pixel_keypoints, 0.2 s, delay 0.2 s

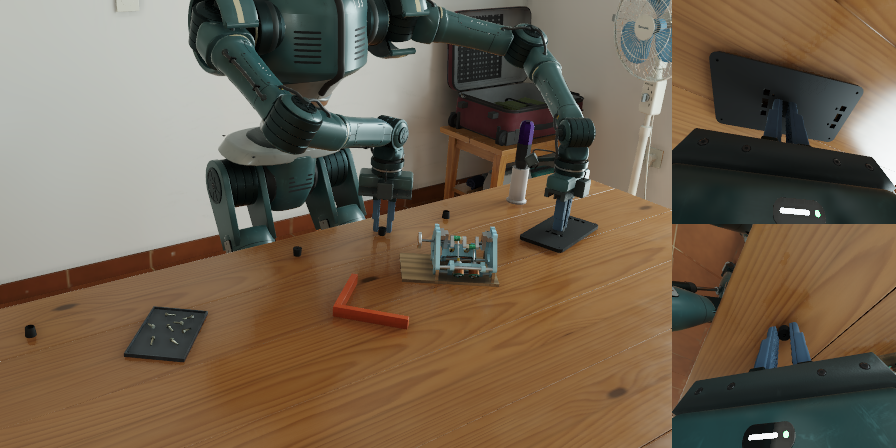R 100 3 1651, -5 92 40, 99 8 -8, 17. L 492 0 1689, -4 91 40, 66 -28 70, 7. Base. Camera 688, 4 -91 -40

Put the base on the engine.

R547409492539489492549490492 L731413495724488494720492497 B500500500
